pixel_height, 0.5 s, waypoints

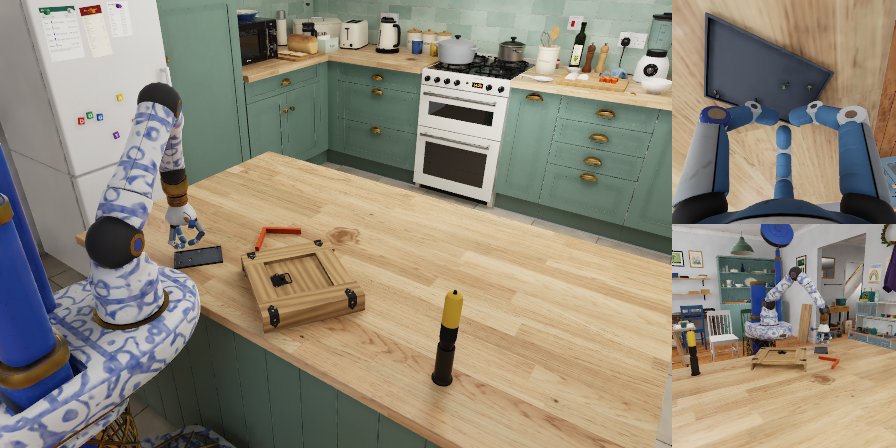R -473 824 1329, 1 100 0, -99 0 -13, 14, tips 0 -15 132, 13 8 132, -13 7 132. Base. Camera 868, 0 49 87, 100 0 0

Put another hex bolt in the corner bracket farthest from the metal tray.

R189258009463500516500t500500500i500500500m499501500 B500500500
